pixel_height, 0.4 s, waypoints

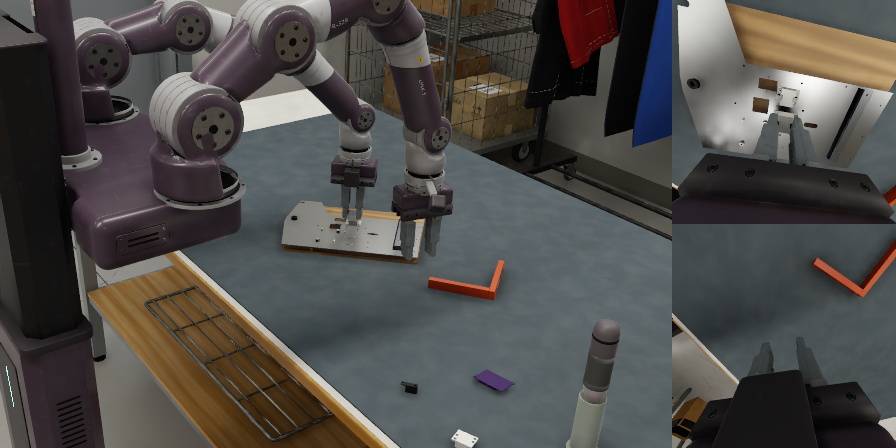R 165 692 1277, 1 100 0, 94 -1 34, 35. L 55 784 1616, -1 100 0, 99 1 -16, 19. Base. Camera 845, 1 45 89, 100 -2 0

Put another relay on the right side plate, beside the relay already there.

R418248153 L351218042500500499494
